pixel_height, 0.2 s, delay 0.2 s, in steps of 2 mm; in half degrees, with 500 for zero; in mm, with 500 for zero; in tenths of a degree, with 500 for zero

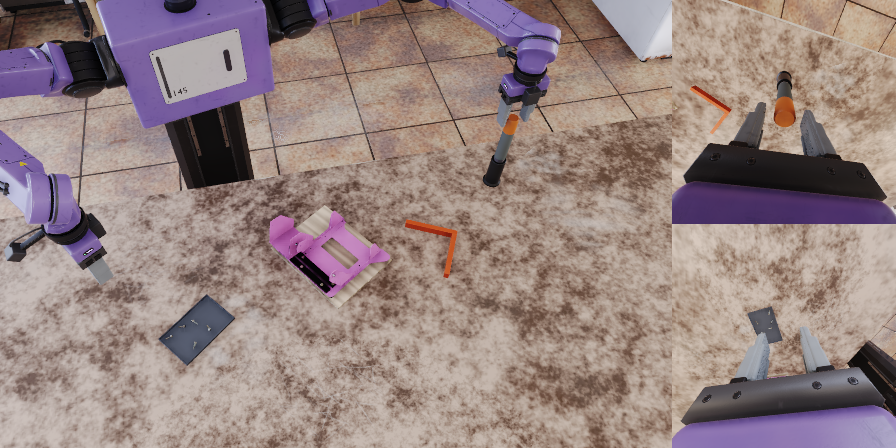R -449 885 521, 0 100 0, -71 0 70, 44. L 422 934 964, 1 100 0, 96 -1 28, 50. Base. Camera 1932, 0 82 57, 100 0 0

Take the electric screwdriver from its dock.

R095266524 L506134469500500500500 B500500500
